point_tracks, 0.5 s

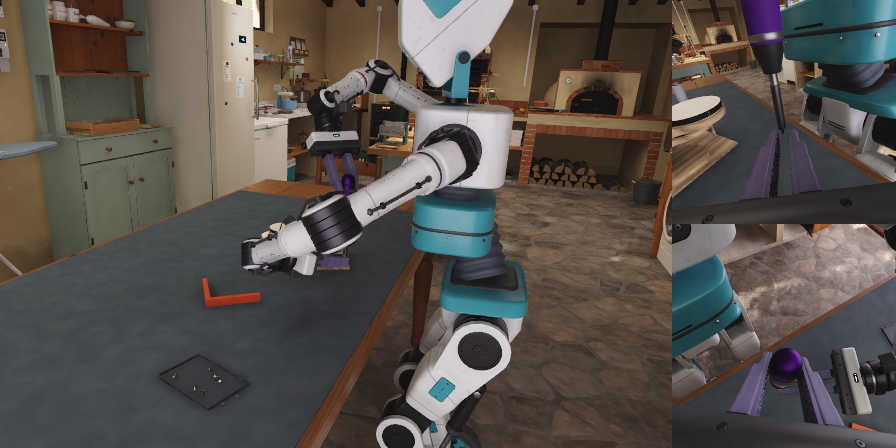R 32 -71 1195, 27 93 -27, -87 12 -47, 35. L 12 92 1241, 73 10 68, 65 24 -72, 13. Base. Camera 1311, 4 -96 -29
0: (334.9, 150.3, 1.227)
1: (357.6, 192.8, 1.208)
2: (338.3, 194.8, 1.182)
10: (303.5, 256.9, 1.159)
11: (344.1, 261.1, 1.229)
12: (335.7, 257.3, 1.253)
base: (0.000, 0.000, 0.000)

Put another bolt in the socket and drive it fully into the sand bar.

0: (329.0, 130.7, 1.264)
1: (346.9, 172.2, 1.237)
2: (330.6, 172.9, 1.219)
10: (291.5, 231.8, 1.156)
11: (331.8, 240.8, 1.227)
12: (323.2, 238.7, 1.250)
